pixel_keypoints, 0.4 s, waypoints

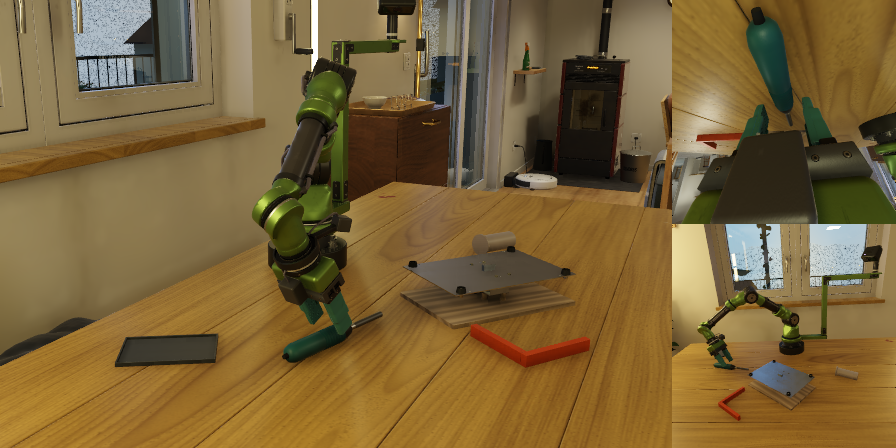R -12 149 1139, 32 75 58, -74 -18 64, 50. Camera 1244, 1 -97 -26

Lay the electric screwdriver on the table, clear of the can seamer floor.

R465503487508598487475582488
